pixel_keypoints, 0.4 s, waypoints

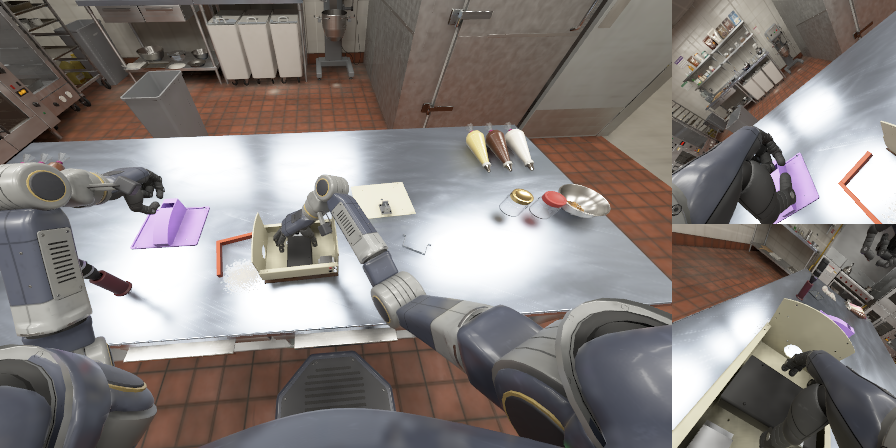R -119 67 706, 1 65 76, -99 10 -7, 88, tips 15 -5 124, 24 98 125, 7 98 125, -10 40 66, -21 39 60. L -430 -52 547, -1 48 88, 7 88 -47, 3, tips 18 -34 106, 18 -60 108, 6 -44 74, -10 -40 66, -21 -39 60. Base. Camera 672, 0 -59 -80

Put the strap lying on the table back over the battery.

R464443318491495335447491356t500500500i500500500m500500500r500500500l500500499 L283416500323471503326463497t500500500i500501500m500500499r500499499l500500500 B500500500
